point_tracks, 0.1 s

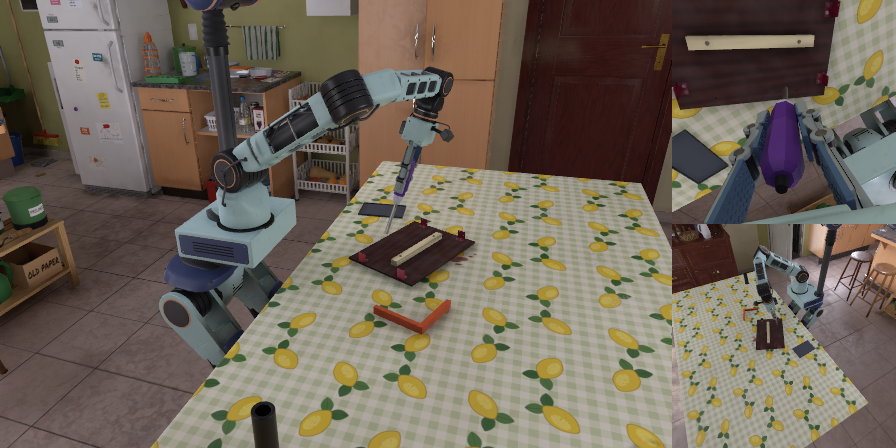R 182 -109 1425, -26 90 34, -45 20 -87, 28. Base. Camera 726, -3 -90 -43
0: (415.5, 141.2, 1.383)
1: (404.7, 182.0, 1.446)
2: (398.6, 184.3, 1.404)
base: (0.000, 0.000, 0.000)

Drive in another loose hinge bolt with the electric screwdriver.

0: (421.5, 133.0, 1.413)
1: (414.1, 173.8, 1.473)
2: (409.3, 176.2, 1.441)
